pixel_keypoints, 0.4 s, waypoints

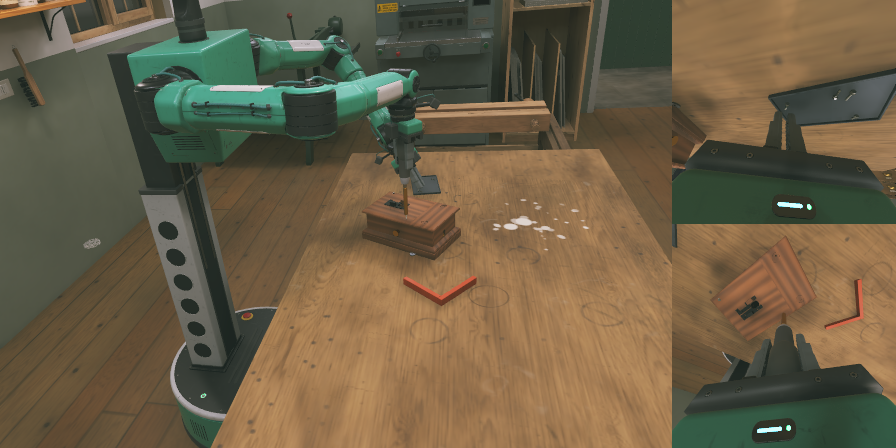R 181 -166 1374, 10 87 48, 47 39 -79, 35. L 293 -139 1802, 52 85 12, 56 -44 70, 7. Base. Camera 801, -10 -87 -48

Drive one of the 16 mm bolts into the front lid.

R565341500562402497572409503 L565395500585436502580443498 B500501500
